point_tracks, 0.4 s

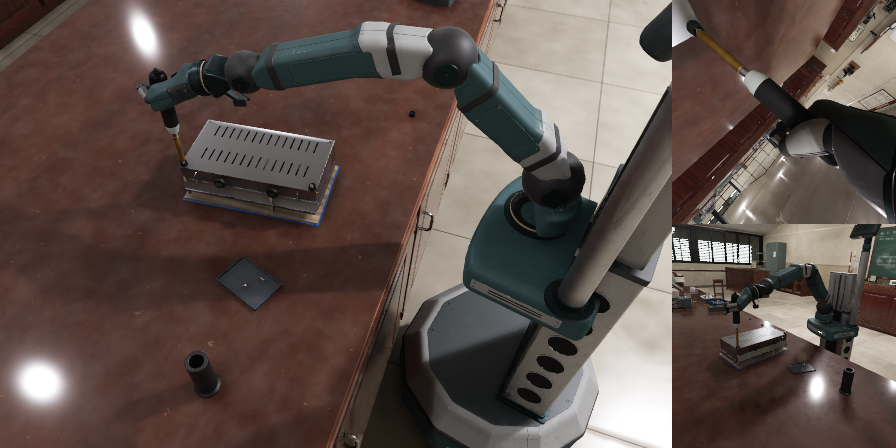R -376 -282 1093, -67 -44 60, -70 65 -30, 0, tips 36 65 101, 20 35 71, 5 36 71. Base. Camera 944, -1 -63 -78
0: (175.6, 99.9, 1.021)
1: (149.8, 78.4, 1.096)
2: (141.8, 84.2, 1.090)
3: (0.036, 0.065, 0.101)
4: (0.020, 0.035, 0.071)
5: (0.005, 0.036, 0.071)
base: (0.000, 0.000, 0.000)

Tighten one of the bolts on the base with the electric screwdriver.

0: (175.4, 100.3, 1.022)
1: (149.9, 79.1, 1.098)
2: (141.9, 84.8, 1.092)
3: (0.034, 0.073, 0.097)
4: (0.021, 0.046, 0.054)
5: (0.005, 0.045, 0.050)
